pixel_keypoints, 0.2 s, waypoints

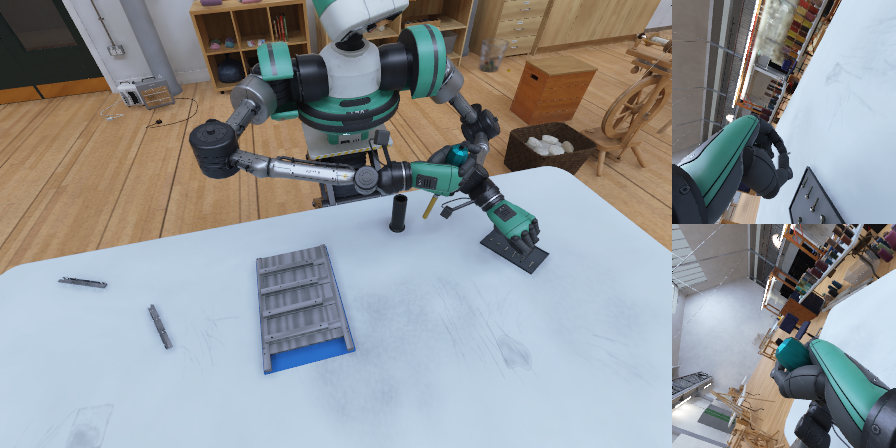R 274 -148 638, 76 -56 32, 63 56 -54, 0, tips 35 63 103, 20 36 72, 5 36 72, -9 31 70, -20 29 68. L 461 73 779, 58 73 35, -13 -34 93, 0, tips 18 -40 106, 19 -53 108, 7 -44 66, -10 -41 59, -22 -40 53. Base. Camera 694, -5 -70 -71

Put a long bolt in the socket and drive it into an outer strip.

R601443474640394469648402468t498510493i500508479m500507478r500508476l498509476 L657489507679542491683547491t501497499i500502499m500500500r500500500l500500500 B500500500
